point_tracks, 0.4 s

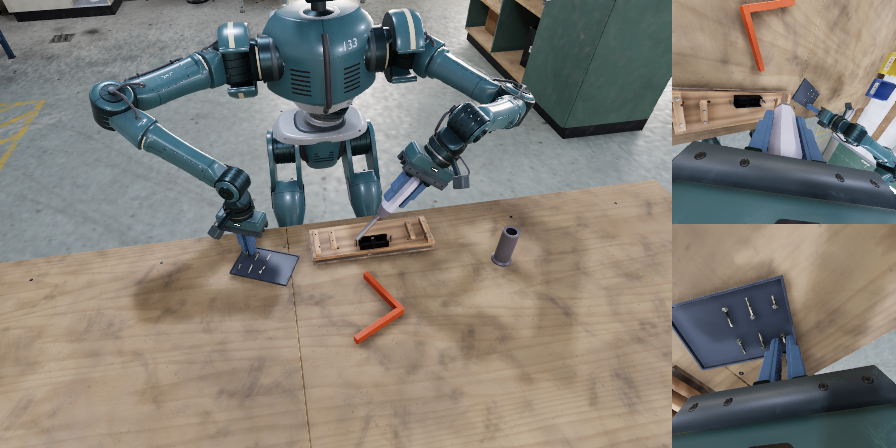R -222 61 1089, 2 71 70, -96 -18 21, 8. L 128 -55 908, -58 64 51, -80 -33 -50, 29. Base. Camera 819, -2 -71 -70
0: (239.4, 212.6, 1.005)
1: (252.9, 248.1, 1.086)
2: (242.6, 245.9, 1.092)
10: (434.6, 156.4, 0.847)
11: (386.7, 193.0, 0.896)
12: (403.8, 201.3, 0.920)
base: (0.000, 0.000, 0.000)

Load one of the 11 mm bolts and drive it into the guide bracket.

0: (239.4, 212.9, 1.007)
1: (251.5, 248.2, 1.089)
2: (244.2, 246.7, 1.093)
10: (434.8, 156.2, 0.847)
11: (391.9, 195.3, 0.902)
12: (398.9, 198.7, 0.912)
